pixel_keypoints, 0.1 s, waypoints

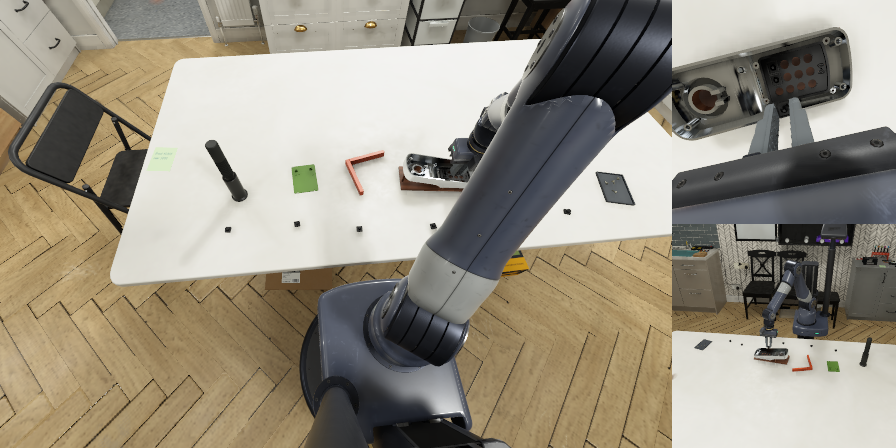R 346 -153 753, 1 31 95, 100 -3 0, 15. Base. Camera 676, 0 -47 -88

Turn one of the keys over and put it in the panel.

R635387533610420529620421529 B500501500
